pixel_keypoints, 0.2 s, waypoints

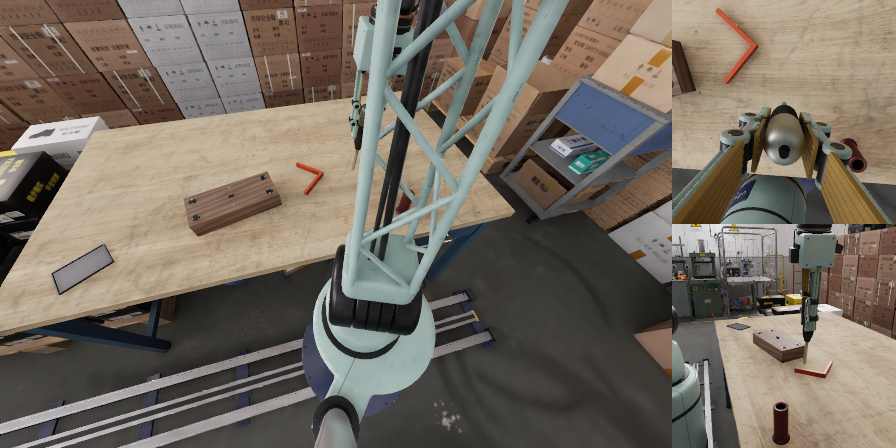R 80 -285 668, -14 56 82, 98 -1 18, 35. Base. Camera 668, 0 -57 -82

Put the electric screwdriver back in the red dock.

R555298480536361490550363480 B500500500
